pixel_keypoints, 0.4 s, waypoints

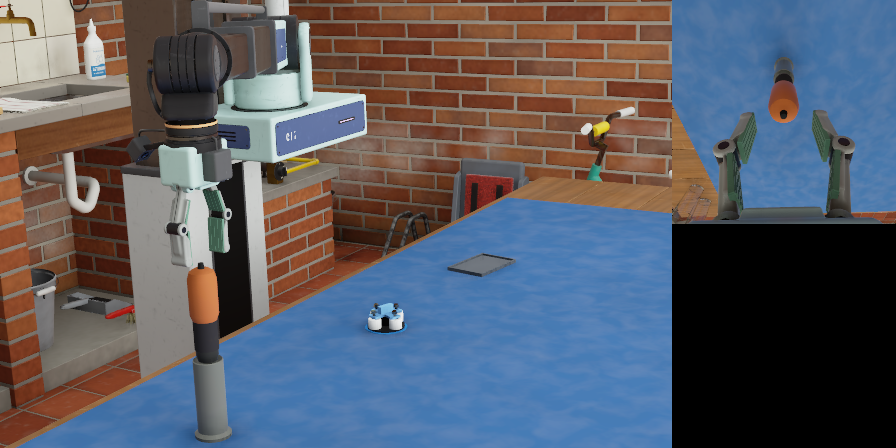R -167 31 1384, 4 97 25, 55 -23 80, 58. Base. Camera 1379, -4 -97 -25

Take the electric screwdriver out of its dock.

R362472512
